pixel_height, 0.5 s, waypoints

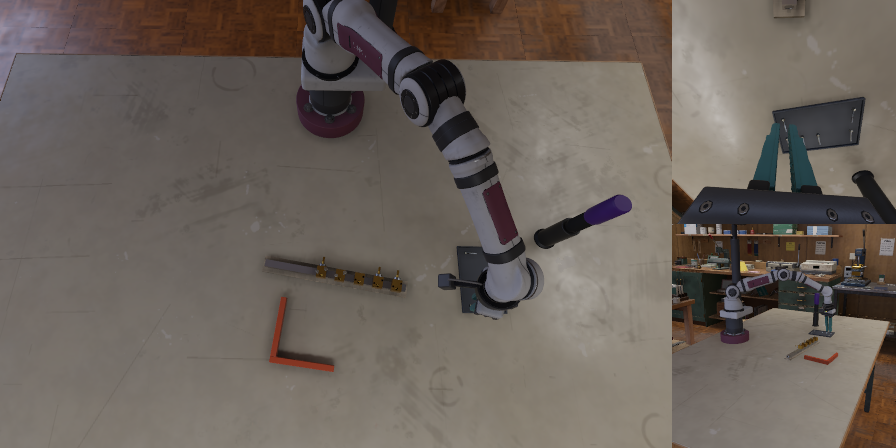R 297 735 64, 16 99 -5, 28 0 96, 12. Camera 781, 1 95 30, 100 -1 0

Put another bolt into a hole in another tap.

R475303032500496499500
